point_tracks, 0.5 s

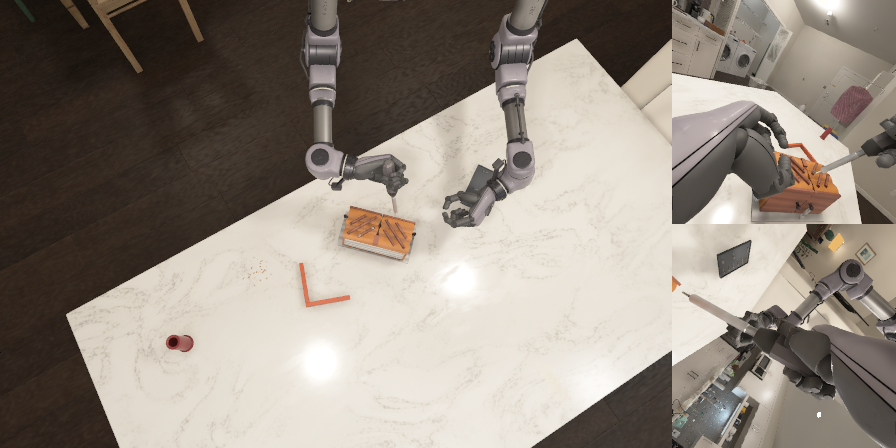R 168 -71 1104, 64 72 -28, 77 -59 25, 0, tips 63 97 78, 20 33 77, 5 29 63, -10 29 60, -27 40 71. L 284 -33 1217, -93 4 36, 10 -93 35, 2, tips 16 -34 108, 22 -58 110, 5 -44 74, -11 -40 66, -27 -38 59. Base. Camera 1358, 0 -29 -96
0: (371.5, 160.2, 1.138)
1: (401.0, 196.0, 1.102)
2: (407.1, 191.3, 1.107)
3: (0.063, 0.097, 0.078)
4: (0.020, 0.033, 0.077)
5: (0.005, 0.029, 0.063)
6: (-0.010, 0.029, 0.060)
7: (-0.027, 0.040, 0.071)
10: (488.2, 208.1, 1.174)
11: (441.1, 206.9, 1.221)
12: (441.0, 214.3, 1.213)
13: (0.016, -0.034, 0.108)
14: (0.022, -0.058, 0.110)
15: (0.005, -0.044, 0.074)
16: (-0.011, -0.040, 0.066)
17: (-0.027, -0.038, 0.059)
base: (0.000, 0.000, 0.000)

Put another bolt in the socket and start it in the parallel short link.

0: (355.0, 170.5, 1.138)
1: (375.6, 213.9, 1.133)
2: (382.3, 210.1, 1.137)
3: (0.065, 0.095, 0.080)
4: (0.021, 0.034, 0.073)
5: (0.005, 0.031, 0.059)
6: (-0.010, 0.030, 0.057)
7: (-0.028, 0.040, 0.070)
10: (488.1, 208.2, 1.174)
11: (441.0, 206.9, 1.221)
12: (440.9, 214.2, 1.213)
14: (0.022, -0.059, 0.110)
